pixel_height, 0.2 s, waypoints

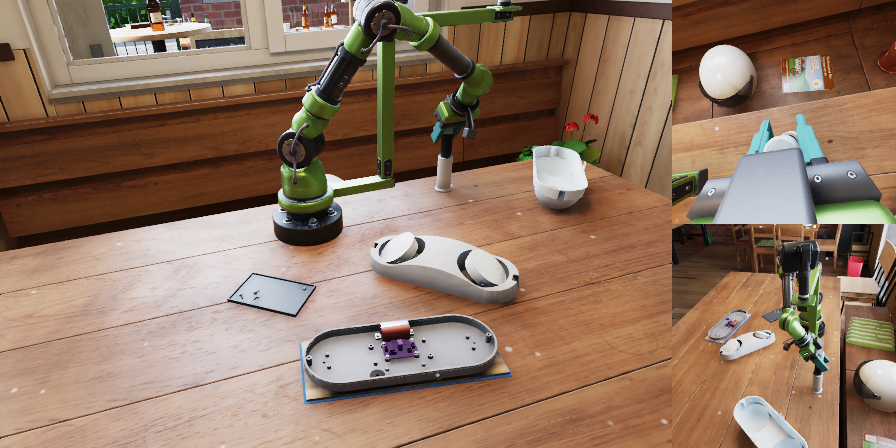R 271 406 1198, -19 79 59, 95 0 30, 35. Camera 556, -2 49 87, 100 5 0

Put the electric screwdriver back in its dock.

R442135150500500500520
